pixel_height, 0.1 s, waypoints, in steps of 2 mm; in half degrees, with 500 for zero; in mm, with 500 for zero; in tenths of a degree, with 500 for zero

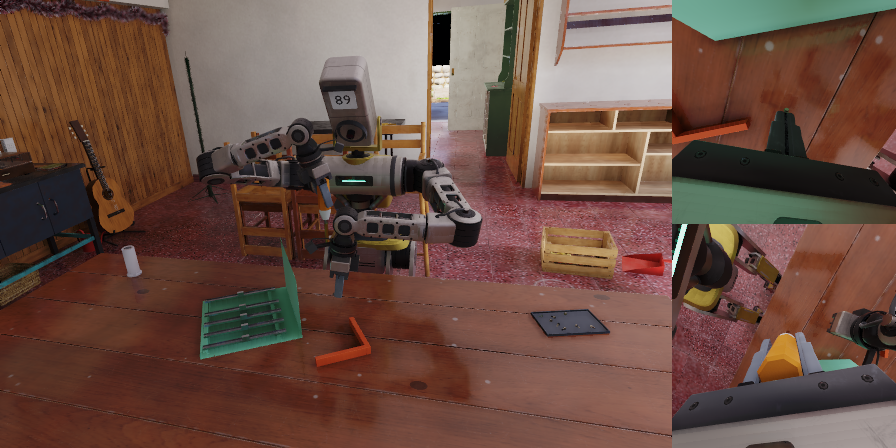R -54 382 1147, 24 96 11, 42 0 -91, 33. L -30 593 1000, -15 99 4, 13 -2 99, 2. Base. Camera 1417, -2 37 93, 100 6 0

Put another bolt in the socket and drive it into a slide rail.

R336219510499498500490 L341287416546570592498 B500500500
